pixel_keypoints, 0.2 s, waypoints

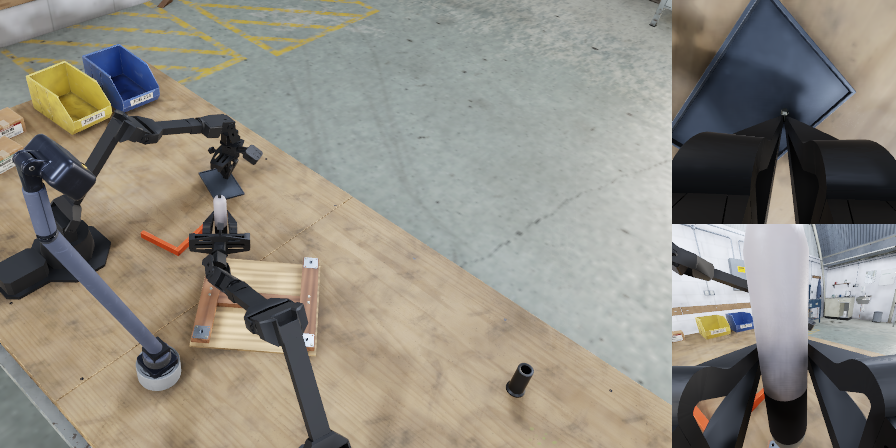R -297 -21 1656, -10 -72 69, 99 -1 14, 32. L -345 -151 2034, -10 72 69, 36 -62 70, 2. Camera 1339, 10 -72 -69

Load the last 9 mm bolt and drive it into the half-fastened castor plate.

R384538500377486501393486500 L391383500392426498390429501
